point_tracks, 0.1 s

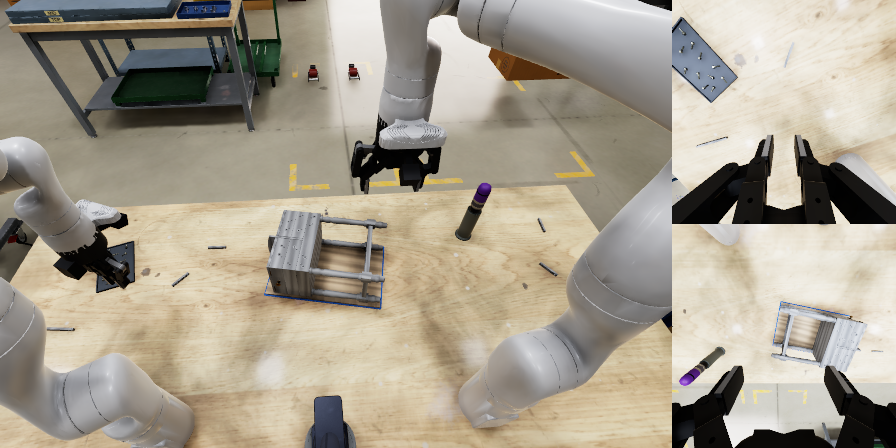R 100 -70 612, 0 63 77, -100 5 -4, 85. L -474 114 724, 1 64 77, 95 24 -20, 24. Camera 821, 0 -63 -77
0: (400.1, 127.8, 0.520)
1: (418.8, 182.8, 0.615)
2: (361.2, 185.5, 0.610)
10: (81.0, 243.3, 0.631)
11: (122.2, 279.1, 0.720)
12: (105.5, 273.5, 0.728)

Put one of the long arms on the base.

0: (400.0, 127.7, 0.520)
1: (418.8, 182.8, 0.615)
2: (361.3, 185.5, 0.610)
10: (64.9, 255.7, 0.636)
11: (109.7, 286.6, 0.729)
12: (89.5, 287.0, 0.729)
